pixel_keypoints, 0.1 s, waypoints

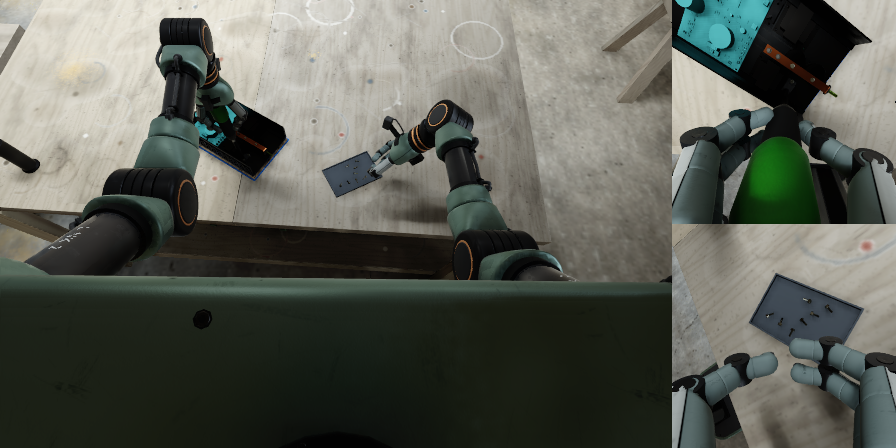R 97 -149 844, -56 23 79, 49 -68 54, 9, tips 0 -14 129, 12 12 131, -12 13 131. L -266 -241 795, -2 35 94, 100 6 0, 20, tips 0 19 144, 12 -17 146, -12 -19 146. Base. Camera 830, 0 -36 -93

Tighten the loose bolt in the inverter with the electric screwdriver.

R570384501535416503538409498t500500500i500499500m500500500 L374296498396352498386350498t500469483i500524489m500526489 B500500500
